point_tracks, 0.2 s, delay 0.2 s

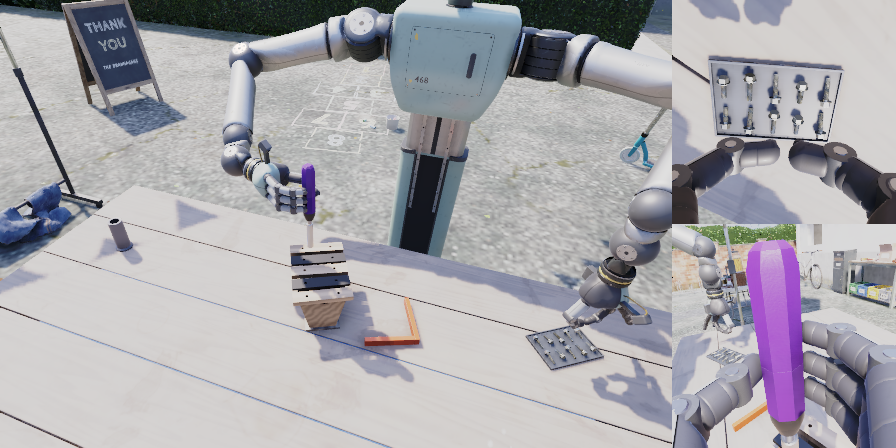R -65 -63 867, 78 40 -48, -62 46 -63, 21, tips 0 -21 145, 23 18 146, 0 18 146, -23 18 146. L 551 224 880, -3 79 61, -97 13 -22, 5, tips 0 12 129, 23 -102 130, 0 -10 131, -23 -102 129. Base. Camera 807, 3 -79 -61
0: (267.5, 175.7, 0.925)
1: (311.7, 190.5, 0.880)
2: (299.1, 198.4, 0.854)
3: (0.000, -0.021, 0.145)
4: (0.023, 0.018, 0.146)
5: (0.000, 0.018, 0.146)
6: (-0.023, 0.018, 0.146)
10: (605.7, 286.2, 0.807)
11: (576.8, 324.5, 0.878)
12: (586.0, 322.4, 0.883)
13: (0.000, 0.012, 0.129)
14: (0.023, -0.102, 0.130)
15: (0.000, -0.010, 0.131)
16: (-0.023, -0.102, 0.129)
base: (0.000, 0.000, 0.000)

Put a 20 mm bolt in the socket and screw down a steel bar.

0: (267.5, 175.5, 0.925)
1: (309.5, 191.6, 0.875)
2: (301.4, 196.7, 0.859)
3: (0.000, 0.009, 0.130)
4: (0.023, 0.000, 0.139)
5: (0.000, -0.001, 0.139)
6: (-0.023, -0.001, 0.139)
10: (604.6, 286.8, 0.824)
11: (576.9, 324.2, 0.895)
12: (585.6, 321.8, 0.901)
14: (0.023, -0.103, 0.129)
